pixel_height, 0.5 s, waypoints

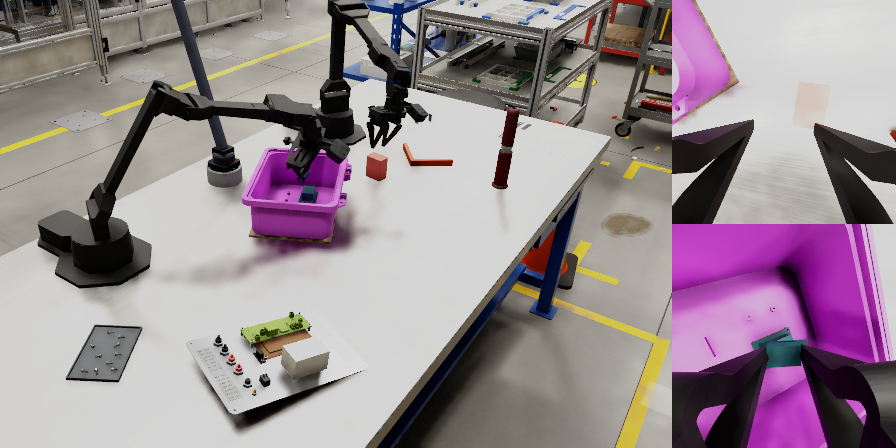R -61 752 1511, -5 92 38, 38 -34 86, 28. L 147 735 1663, -20 97 -14, 59 23 77, 54. Camera 852, 2 52 86, 100 -3 0

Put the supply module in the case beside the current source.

R287174077459470489490 L378143107514498478500
